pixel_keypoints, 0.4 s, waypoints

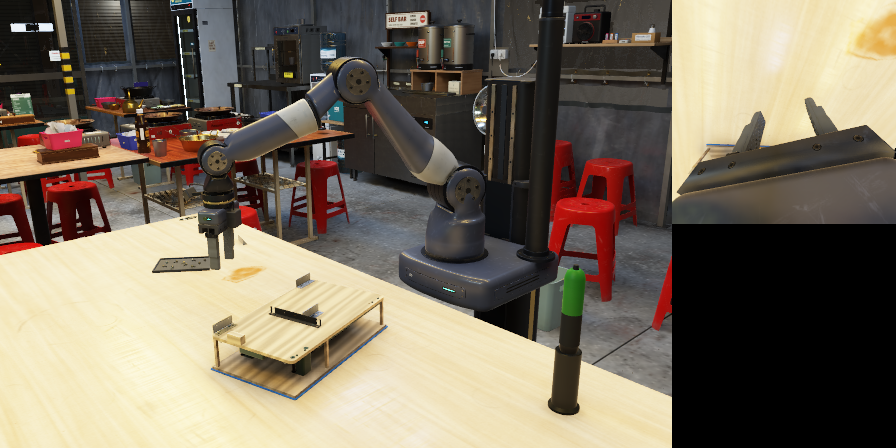R -250 76 1359, 1 96 28, 26 -28 92, 60. Base. Camera 1332, -3 -96 -29

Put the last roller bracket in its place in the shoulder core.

R387463568385544568395528566 B500500500
